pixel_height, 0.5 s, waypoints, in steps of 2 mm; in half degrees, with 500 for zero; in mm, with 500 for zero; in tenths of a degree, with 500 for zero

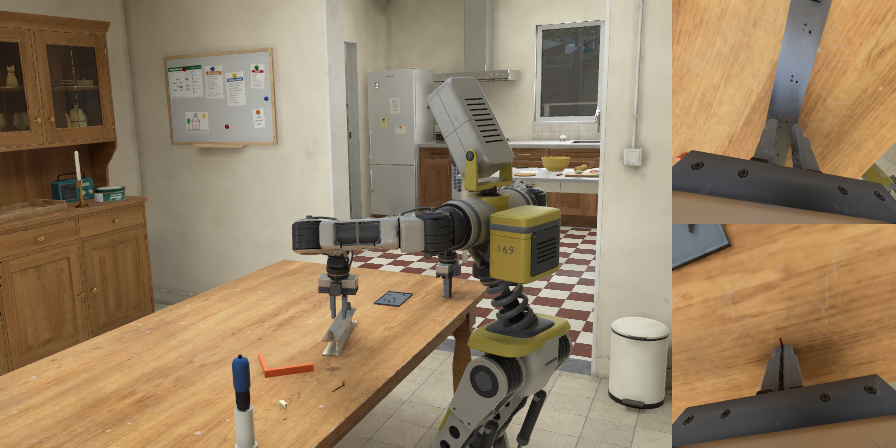R 375 709 2222, 0 100 1, 52 -1 86, 2. L -15 631 1825, -2 100 9, 98 4 -20, 20. Base. Camera 1481, -1 19 98, 100 4 0

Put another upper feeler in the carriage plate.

R446289395499494501498 L339311428501486493503
